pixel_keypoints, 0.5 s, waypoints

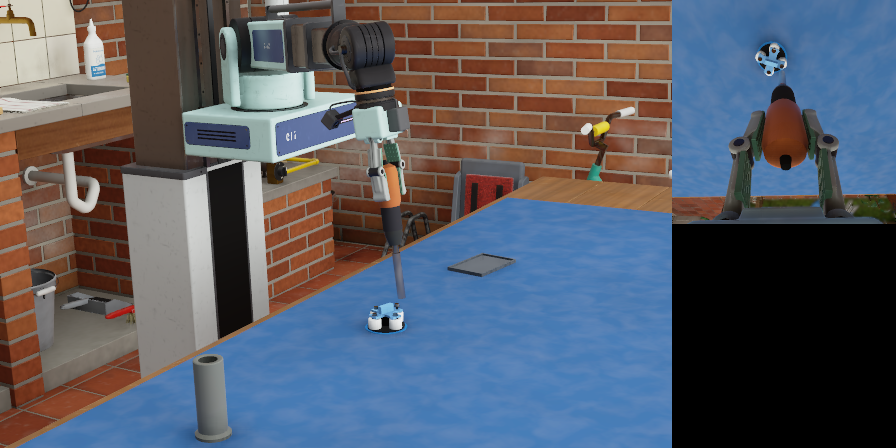R 84 -56 1782, 15 97 16, 55 -22 80, 37. Base. Camera 1379, -4 -97 -25

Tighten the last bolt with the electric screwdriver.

R542336502546451505559444497 B500500500
